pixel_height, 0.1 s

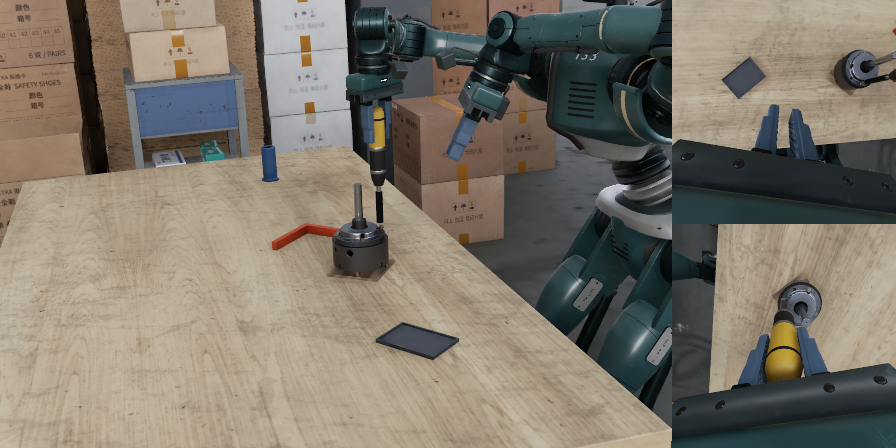R 57 386 1641, 0 100 0, -72 0 -70, 31. L 179 368 1414, -43 90 1, 2 0 100, 14. Base. Camera 660, -2 32 95, 100 6 0

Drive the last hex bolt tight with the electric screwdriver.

R376133275500500500484 L454150292 B500500500
